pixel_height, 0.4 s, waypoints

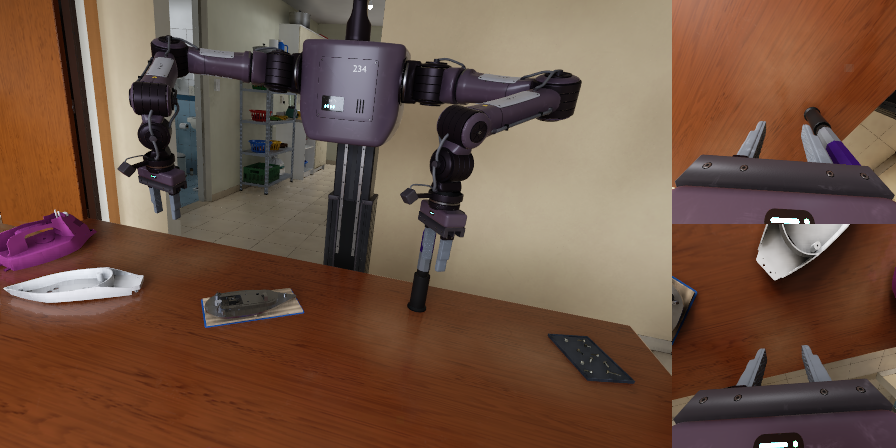R -413 320 933, -2 98 21, -92 -10 38, 50. L 239 318 746, 0 100 0, -26 0 97, 50. Base. Camera 493, 3 32 95, 100 -8 0

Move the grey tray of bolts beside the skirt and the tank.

R166210173500500500501 L437252192500498500510 B500500500
